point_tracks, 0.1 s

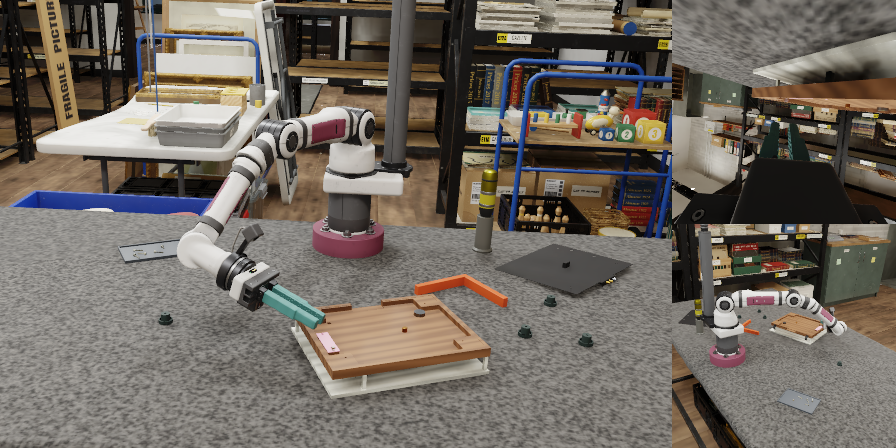R -35 151 1136, 84 44 -32, 46 -26 85, 11. Camera 608, 4 -94 -33
0: (252.6, 282.2, 1.175)
1: (307.9, 321.3, 1.123)
2: (317.5, 314.0, 1.150)

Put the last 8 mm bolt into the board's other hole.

0: (252.9, 281.8, 1.175)
1: (308.0, 321.2, 1.123)
2: (317.5, 314.0, 1.150)
